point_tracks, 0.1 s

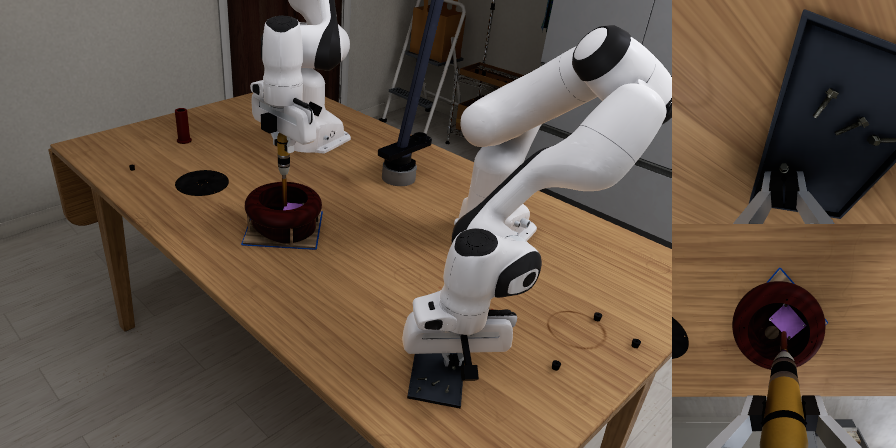R -124 -189 1461, -3 85 52, 66 41 -63, 30. L 224 260 1187, -3 82 57, -100 1 -6, 2. Camera 859, 3 -85 -53
0: (282.1, 94.1, 1.399)
1: (276.3, 139.5, 1.477)
2: (289.1, 146.4, 1.446)
10: (461.2, 312.3, 1.118)
11: (446.5, 358.6, 1.186)
12: (457.7, 358.3, 1.187)

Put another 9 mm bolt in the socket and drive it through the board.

0: (291.4, 92.5, 1.413)
1: (289.1, 139.6, 1.482)
2: (294.2, 142.3, 1.469)
10: (461.1, 312.3, 1.118)
11: (446.9, 358.6, 1.186)
12: (457.2, 358.3, 1.188)
